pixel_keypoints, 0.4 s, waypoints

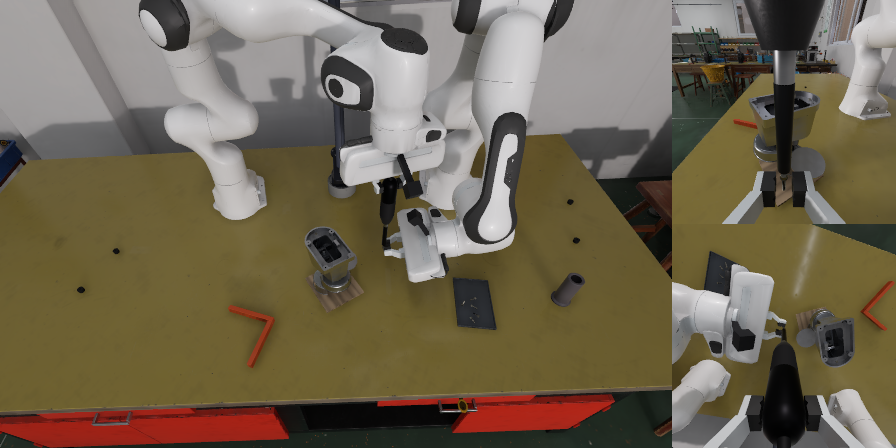R 109 -80 733, 3 67 74, -96 23 -16, 33. L 128 55 881, -98 14 12, -2 -74 67, 13. Camera 884, -4 -67 -74

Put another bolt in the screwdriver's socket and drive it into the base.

R557366501562437500542444502 L601522500550526497552538503
